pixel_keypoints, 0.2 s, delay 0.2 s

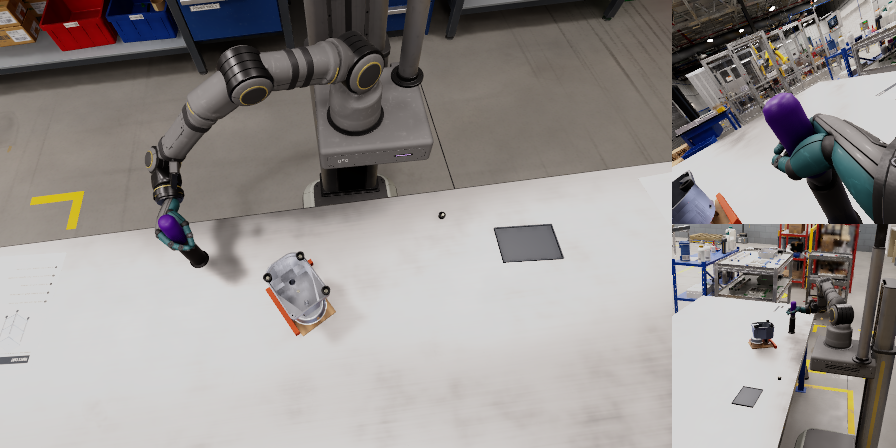R -321 45 813, 77 64 -2, -60 72 -35, 0, tips 13 36 102, 17 49 104, 3 39 103. Base. Camera 870, -4 -46 -89

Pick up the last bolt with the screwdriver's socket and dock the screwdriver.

R308468473354516473346526473t499504499i500498499m500497499 B500500500
